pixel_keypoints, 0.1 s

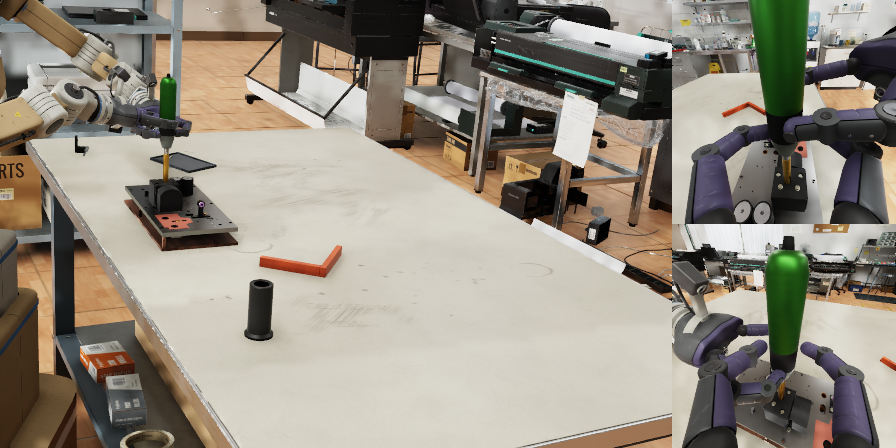R -354 -213 1990, 67 6 74, 70 29 -65, 38, tips 0 -28 146, 0 27 146. L -346 -183 1996, 47 48 -74, -87 9 -49, 27, tips 0 23 129, 0 -20 130. Base. Camera 1457, 8 -94 -33

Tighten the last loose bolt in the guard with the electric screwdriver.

R281332500322341499336349502t500506500i500495500 L315333500326368502341367498t500484492i500525486
